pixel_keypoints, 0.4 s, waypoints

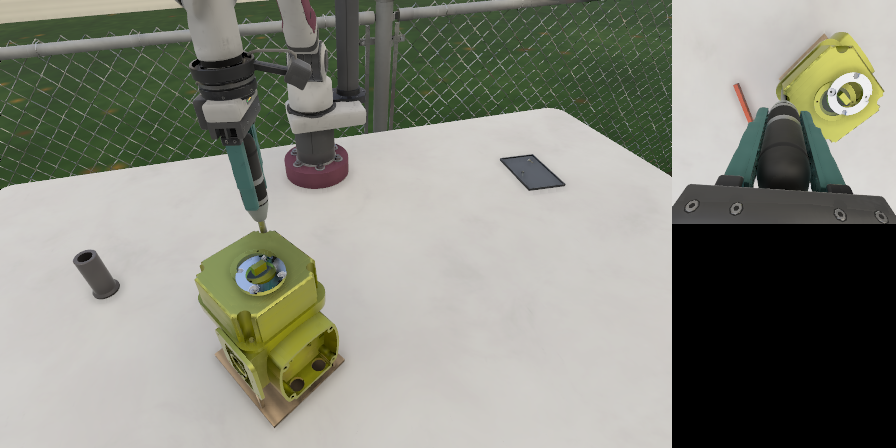R -110 -44 513, 7 77 63, -8 64 -77, 35. Camera 561, -4 -76 -65

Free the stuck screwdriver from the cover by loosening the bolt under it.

R398325499422438492414467505
